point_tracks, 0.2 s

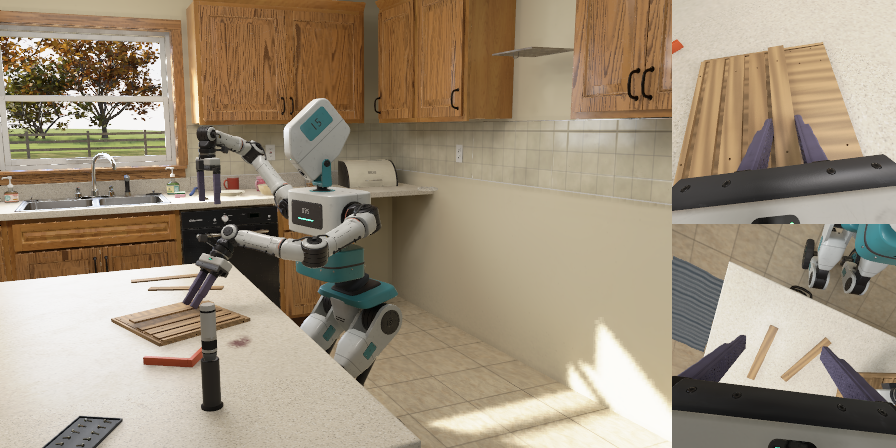R -503 -97 2381, 1 99 16, 60 12 -79, 128. L -466 253 1924, -46 83 -31, -70 -11 71, 37. Base. Camera 594, -1 -99 -16
0: (207.1, 168.4, 2.362)
1: (200.6, 197.1, 2.440)
2: (216.9, 200.2, 2.323)
10: (209.6, 269.8, 1.962)
11: (185.5, 300.1, 1.944)
12: (194.8, 303.7, 1.904)
base: (0.000, 0.000, 0.000)

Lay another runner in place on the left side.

10: (209.3, 270.8, 1.962)
11: (188.2, 302.2, 1.932)
12: (191.5, 303.5, 1.917)
